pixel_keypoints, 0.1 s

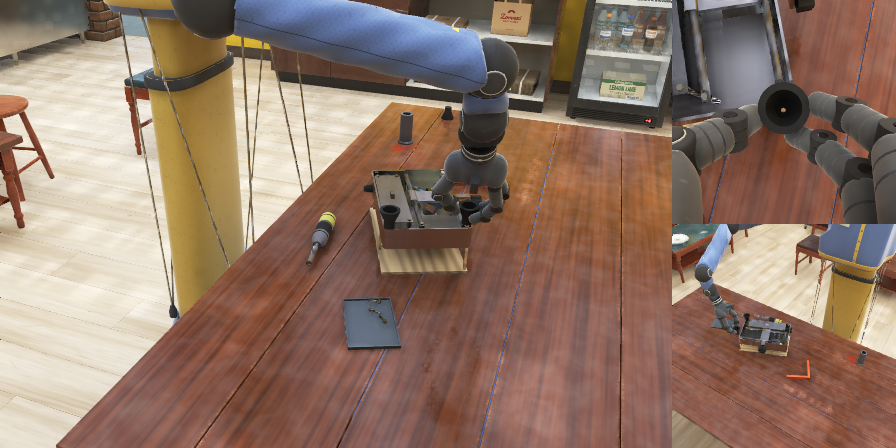R 261 -29 1276, 8 54 84, 98 11 -16, 25, tips 0 -28 176, 15 28 178, -15 11 178. Base. Camera 757, 1 -87 -48

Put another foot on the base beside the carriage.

R638421519624475515640477517t500508498i500490497m500496499 B500500500
